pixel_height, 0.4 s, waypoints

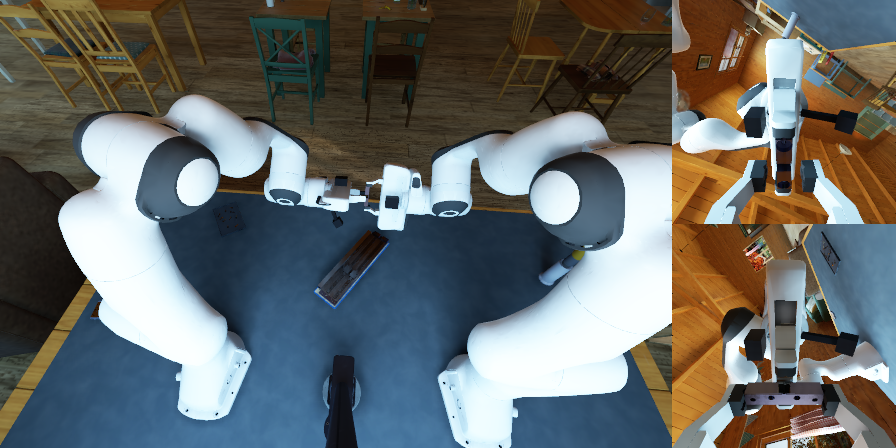R 100 644 570, -100 0 9, -5 87 -50, 61. L 76 645 572, 99 0 -10, 9 51 86, 29. Camera 904, 0 81 59, 100 0 0

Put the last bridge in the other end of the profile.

R368195260500500500490 L363195260500500500500
